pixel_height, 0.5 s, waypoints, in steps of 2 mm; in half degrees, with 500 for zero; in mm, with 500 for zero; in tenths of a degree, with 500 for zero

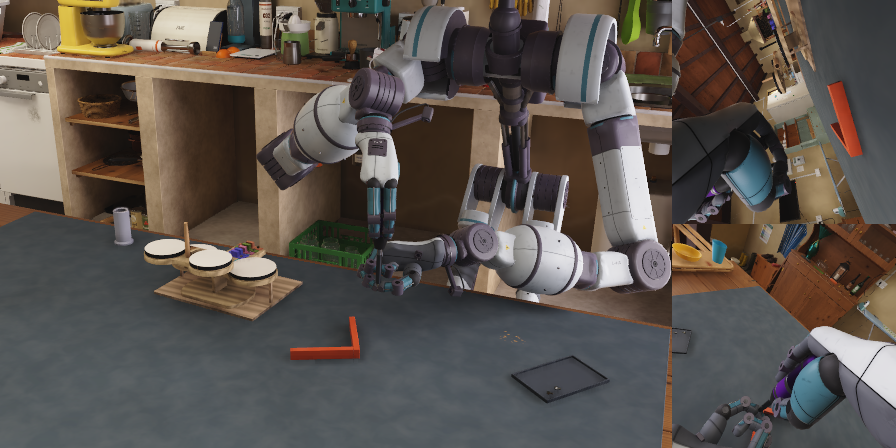R 88 534 1351, 0 100 0, -11 0 -99, 24, tips 22 36 153, 33 80 154, 9 82 154. L 82 658 1343, -43 13 -89, 89 20 -40, 0, tips 23 -50 133, 28 -65 135, 9 -55 82. Base. Camera 1547, 0 37 93, 100 0 0

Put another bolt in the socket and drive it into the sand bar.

R381226505500500500485t501528490i498490497m499483493 L376286444500500500501t501496498i501503498m500500500 B500500500
